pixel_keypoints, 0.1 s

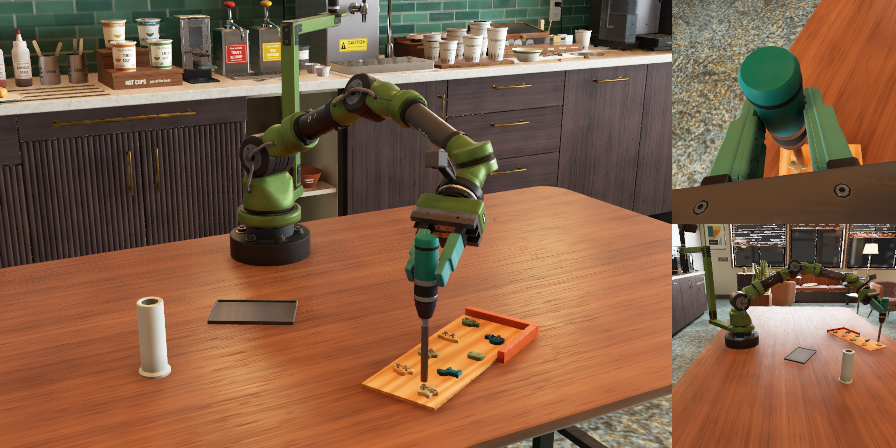R 125 65 1178, -39 74 -55, -89 -13 45, 33. Camera 605, 0 -95 -30

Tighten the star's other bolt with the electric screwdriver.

R616476500596573506583569494
